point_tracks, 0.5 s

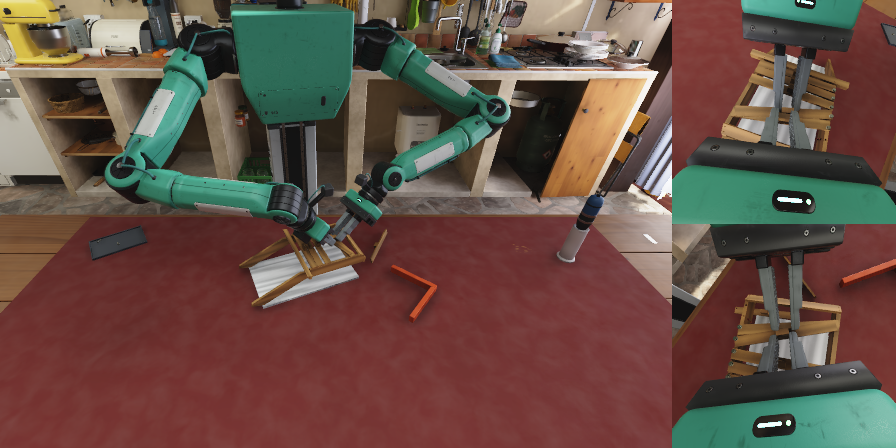R -23 41 956, 43 41 80, 68 44 -59, 16. L 5 27 967, -65 76 0, -58 -49 65, 16. Base. Camera 700, 1 -80 -60
0: (304.4, 219.5, 0.860)
1: (322.2, 235.1, 0.967)
2: (331.2, 241.4, 0.945)
10: (365.5, 199.6, 0.967)
11: (333.1, 229.7, 0.979)
12: (340.9, 236.5, 0.955)
base: (0.000, 0.000, 0.000)

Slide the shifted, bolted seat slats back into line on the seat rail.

0: (304.6, 219.6, 0.860)
1: (324.2, 236.5, 0.962)
2: (329.3, 240.0, 0.950)
10: (365.4, 199.6, 0.968)
11: (334.7, 231.2, 0.974)
12: (339.0, 235.0, 0.961)
